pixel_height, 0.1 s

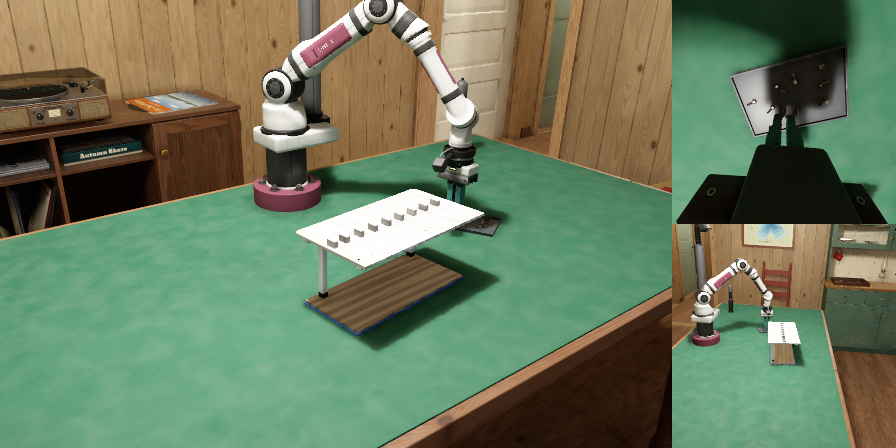R 270 554 1251, 0 100 0, 70 -1 -72, 6. Camera 570, 0 41 91, 100 0 0

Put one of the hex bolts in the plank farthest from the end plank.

R454212035500498502494
